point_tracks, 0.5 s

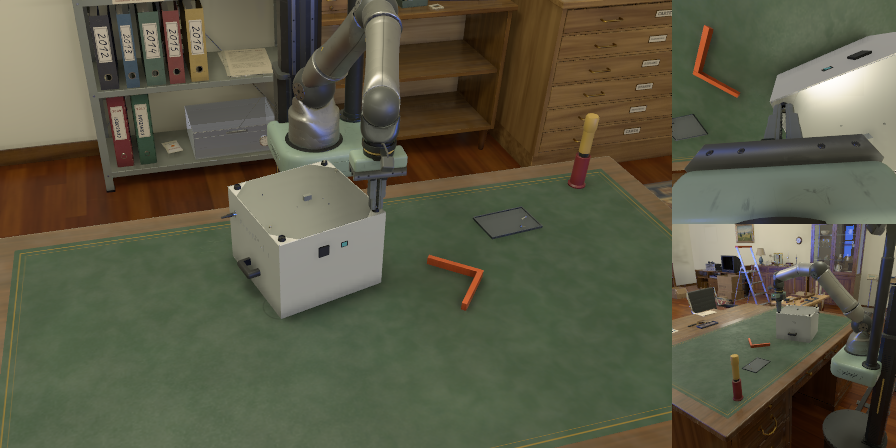R 84 -46 1564, -1 82 58, -97 12 -19, 5. Base. Camera 1065, 2 -82 -57
0: (377.5, 151.9, 1.495)
1: (380.5, 200.8, 1.566)
2: (369.1, 202.1, 1.561)
base: (0.000, 0.000, 0.000)

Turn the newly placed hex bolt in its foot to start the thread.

0: (377.9, 150.7, 1.493)
1: (379.5, 200.1, 1.563)
2: (370.4, 201.1, 1.559)
